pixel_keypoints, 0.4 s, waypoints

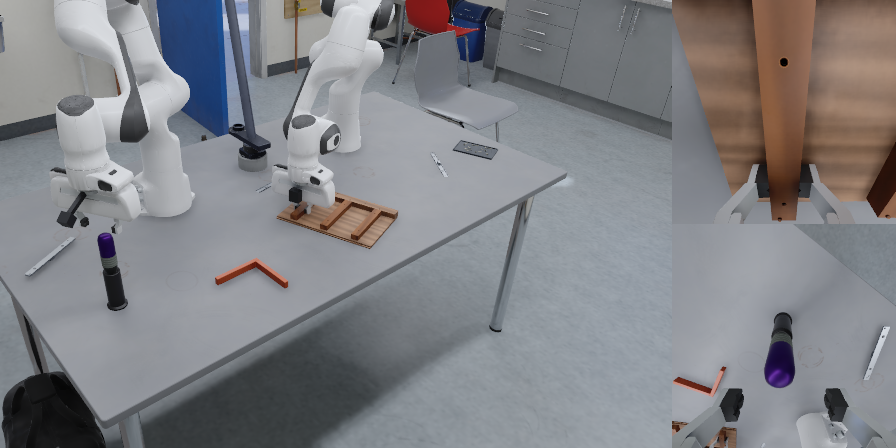R -522 1 1367, -3 85 53, -95 -18 23, 70. L -101 -48 1859, -4 85 53, 88 28 -37, 22. Camera 986, 4 -84 -54

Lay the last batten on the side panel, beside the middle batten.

L466424501469477503463475499
